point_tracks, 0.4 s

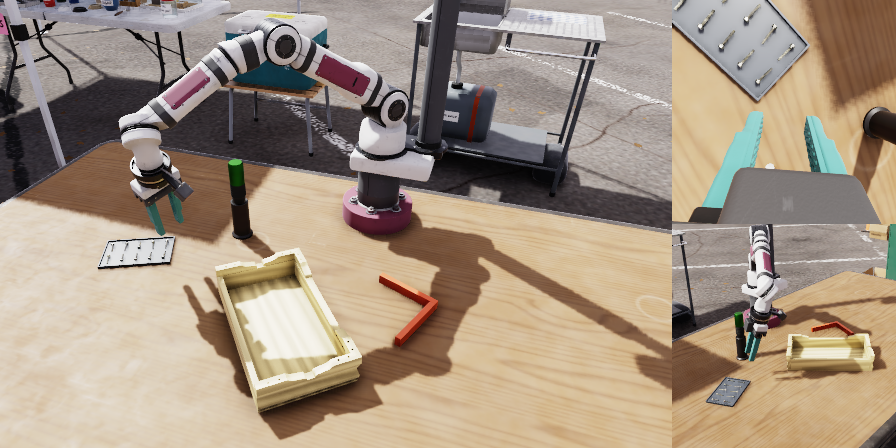R -339 -2 1031, -6 62 78, 67 -56 49, 34. Camera 688, 2 -83 -56
0: (155.6, 181.7, 0.937)
1: (157.2, 229.6, 1.017)
2: (179.4, 214.8, 1.044)

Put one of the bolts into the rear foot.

0: (134.3, 193.5, 0.955)
1: (134.1, 231.6, 1.046)
2: (161.3, 226.7, 1.059)
